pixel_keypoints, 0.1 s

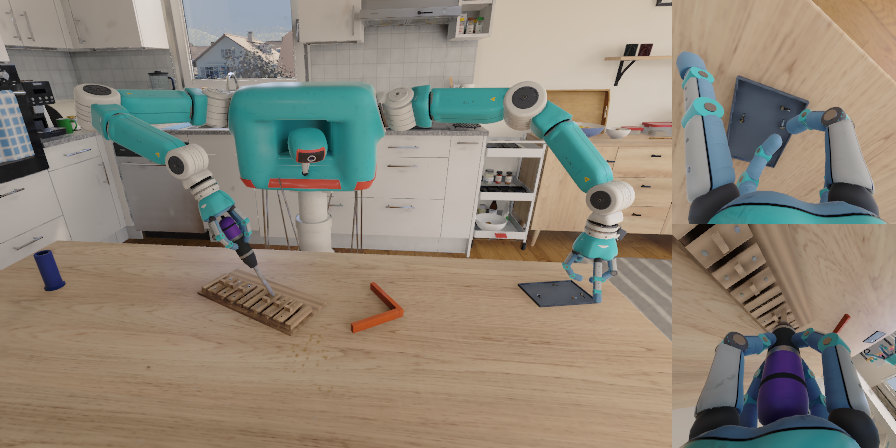R -230 41 857, 48 85 20, 84 -38 -40, 28, tips 0 -21 123, 20 0 122, 0 21 122, -20 0 122. L 602 138 876, 2 92 39, 94 11 -31, 13, tips 0 13 111, 93 0 112, 0 -13 111, -92 0 112. Base. Camera 535, -2 -92 -40

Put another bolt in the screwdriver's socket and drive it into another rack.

R370462508395530501405522508t499523487i474496485m495470481r531497480 L759517500756586499737582501t500500500i503500497m500500500r496500496 B500500500
